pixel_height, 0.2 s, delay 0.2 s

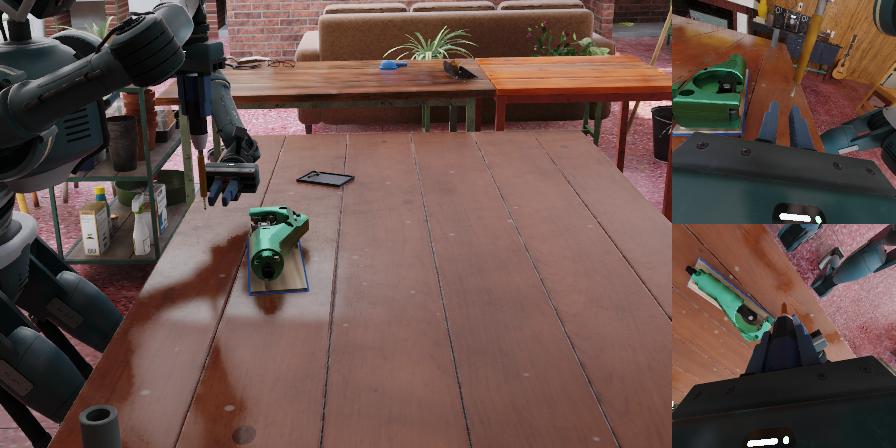R -261 329 1542, 0 100 0, -87 0 49, 31. L -240 519 1597, -13 16 -98, -99 -1 13, 16. Base. Camera 591, -1 34 94, 100 2 0

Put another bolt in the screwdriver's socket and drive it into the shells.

R228104265500500500469 L244189079512469502500 B500500500
